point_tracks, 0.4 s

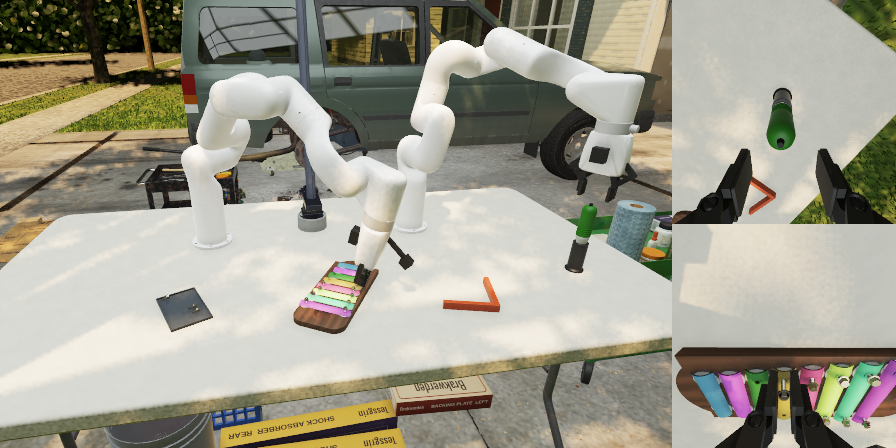R 67 128 1044, -20 86 47, -37 38 -85, 11. L 674 -88 1073, 0 91 41, 64 31 -70, 60. Camera 1360, 0 -91 -41
0: (373.4, 233.7, 0.987)
1: (363.6, 271.1, 1.057)
2: (359.8, 276.9, 1.031)
10: (607.6, 143.1, 1.024)
11: (612.3, 193.1, 1.045)
12: (579.0, 185.2, 1.101)

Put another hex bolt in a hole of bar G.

0: (373.3, 234.3, 0.986)
1: (362.9, 272.6, 1.052)
2: (360.4, 276.5, 1.035)
10: (607.6, 143.1, 1.024)
11: (612.3, 193.0, 1.045)
12: (579.0, 185.1, 1.102)
